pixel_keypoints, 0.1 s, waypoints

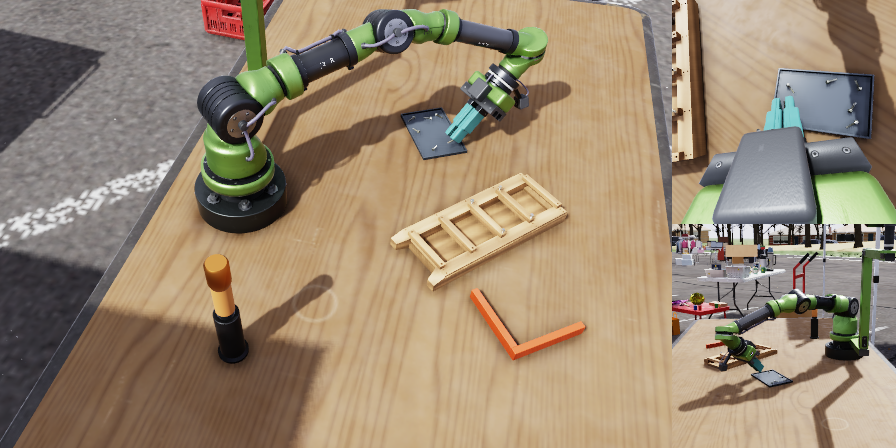R 245 -185 1319, -61 74 28, -51 -64 57, 6. Camera 888, 1 -67 -74

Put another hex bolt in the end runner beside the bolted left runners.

R664284466632364480625357477
